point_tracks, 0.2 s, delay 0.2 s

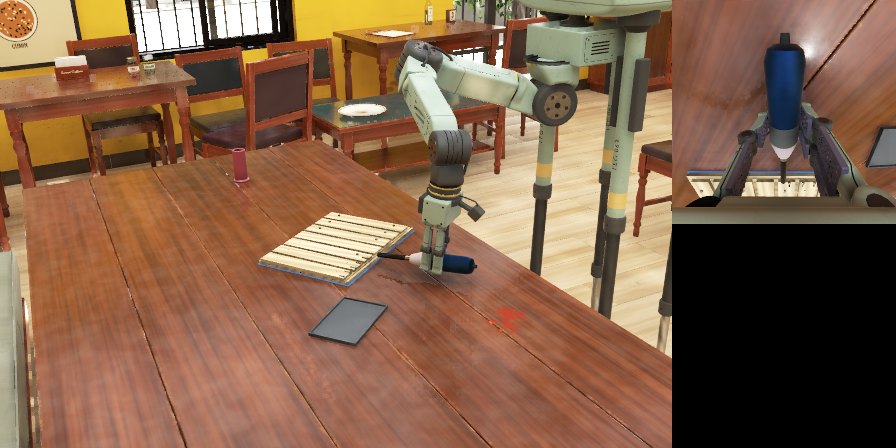R 209 73 1458, -4 90 43, -52 35 -78, 37. Base. Camera 690, -5 -92 -39
0: (441.7, 205.7, 1.406)
1: (441.0, 253.1, 1.480)
2: (429.9, 263.8, 1.436)
base: (0.000, 0.000, 0.000)

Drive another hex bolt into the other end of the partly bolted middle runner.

0: (435.4, 208.1, 1.402)
1: (433.3, 257.0, 1.470)
2: (425.4, 264.6, 1.439)
